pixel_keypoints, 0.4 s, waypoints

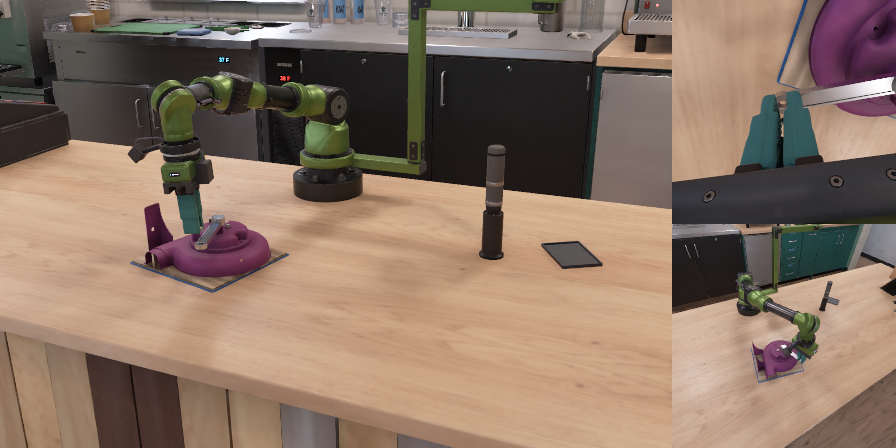R -251 1 1393, 9 93 35, 14 -36 92, 8. Camera 614, -2 -93 -36

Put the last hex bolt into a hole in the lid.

R348405500356506502360499498
